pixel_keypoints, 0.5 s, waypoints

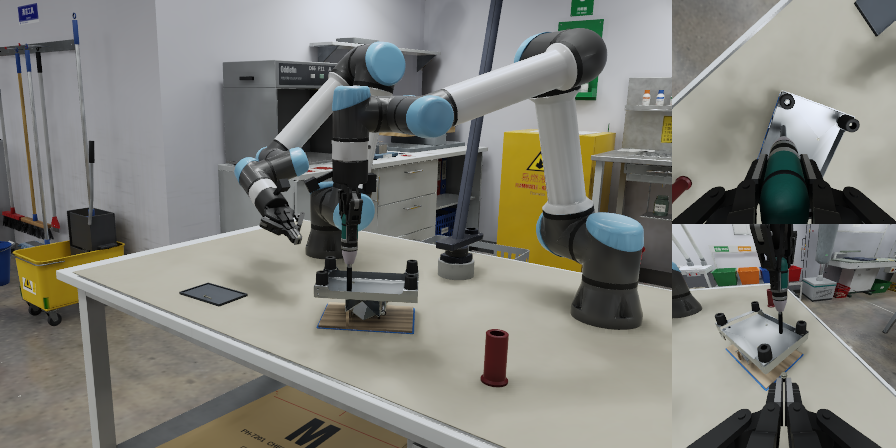R -103 28 1452, 50 62 -61, -83 12 -55, 2. L 29 11 1265, -1 97 23, -20 -22 95, 35. Camera 503, 0 -98 -22

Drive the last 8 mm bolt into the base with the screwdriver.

R436472500460515499454516501 L513417499511497496515504503
